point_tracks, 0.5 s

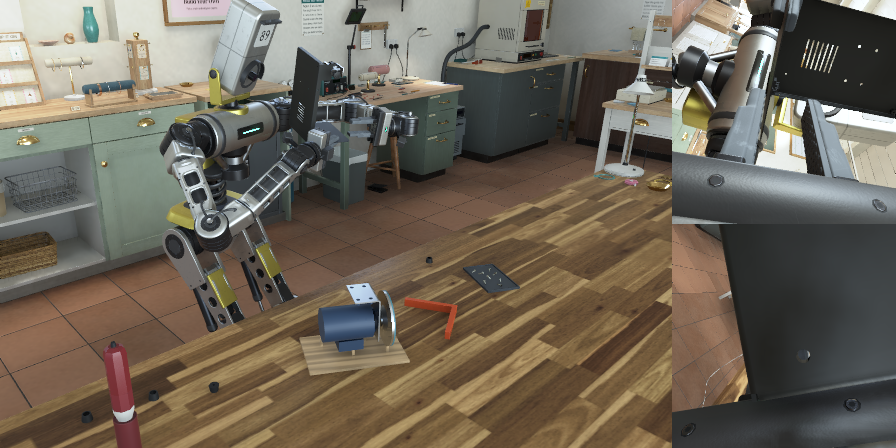R -6 -247 1745, 50 -39 78, 15 -84 -52, 1. L 52 -296 1822, -88 11 -46, 16 -85 -50, 30. Base. Camera 1531, 0 -93 -38
0: (311.6, 151.1, 1.652)
1: (332.5, 142.3, 1.750)
2: (333.6, 135.7, 1.739)
10: (384.9, 125.4, 1.877)
11: (353.5, 119.1, 1.809)
12: (350.6, 134.2, 1.834)
base: (0.000, 0.000, 0.000)

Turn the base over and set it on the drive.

0: (309.4, 150.9, 1.644)
1: (331.5, 142.4, 1.741)
2: (332.6, 136.2, 1.731)
10: (385.6, 126.2, 1.864)
11: (353.4, 119.7, 1.798)
12: (350.6, 134.9, 1.824)
base: (-0.001, 0.000, -0.309)
